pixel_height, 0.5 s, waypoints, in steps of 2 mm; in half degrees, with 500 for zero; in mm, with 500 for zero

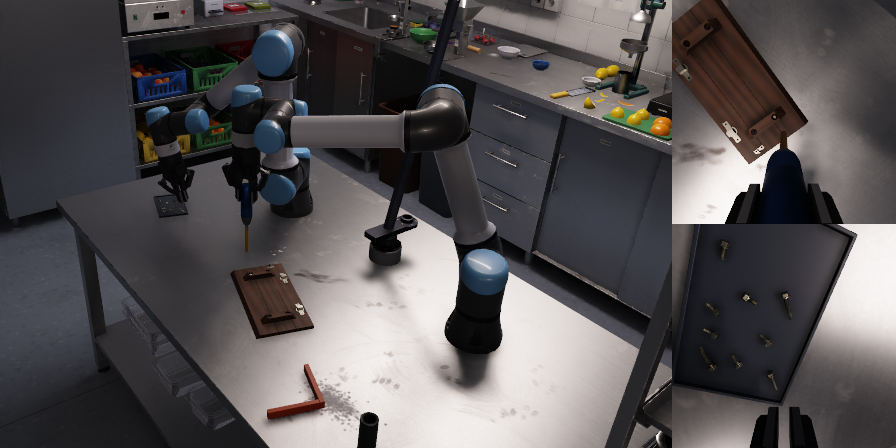R -458 1068 2008, 24 96 -10, 76 -12 64, 7. L -198 860 1644, -1 100 -1, -96 0 28, 32. Camera 1892, 3 50 87, 100 -5 0

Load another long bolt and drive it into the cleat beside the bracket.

R175191403494469515501 L245192516500500500490
